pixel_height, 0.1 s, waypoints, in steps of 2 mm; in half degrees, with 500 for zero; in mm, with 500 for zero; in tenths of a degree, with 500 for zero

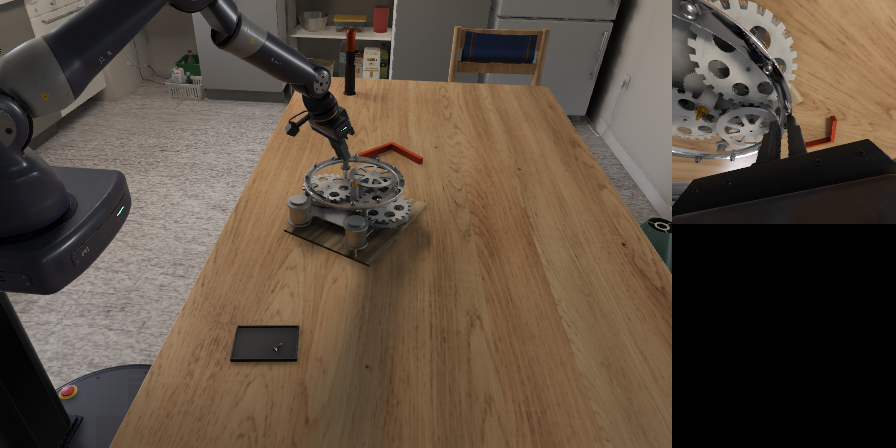R 20 560 1099, 32 91 25, -62 0 78, 12. Base. Camera 1439, 0 57 82, 100 -1 0

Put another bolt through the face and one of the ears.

R342147447500500500500 B500500500
